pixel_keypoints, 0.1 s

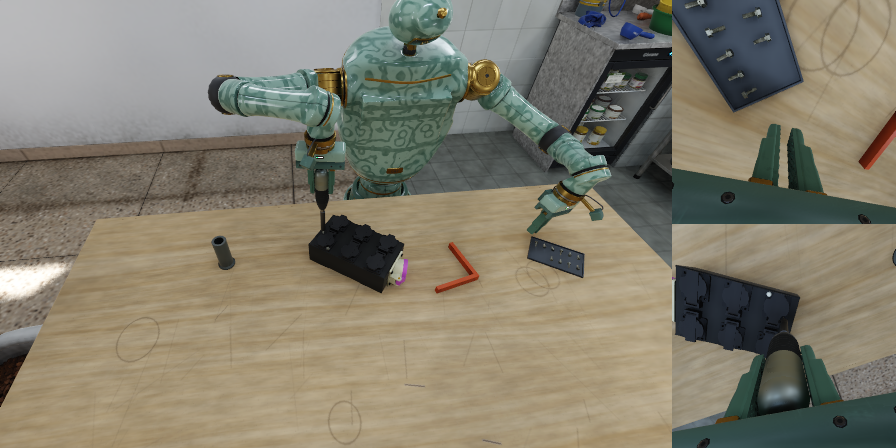R -35 -90 850, 0 70 72, -100 -4 3, 34. L 575 14 993, -27 69 67, -85 15 -50, 10. Base. Camera 797, 1 -69 -72

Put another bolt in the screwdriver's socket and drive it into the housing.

R484382499494444500476444499 L729460497697506503707505498
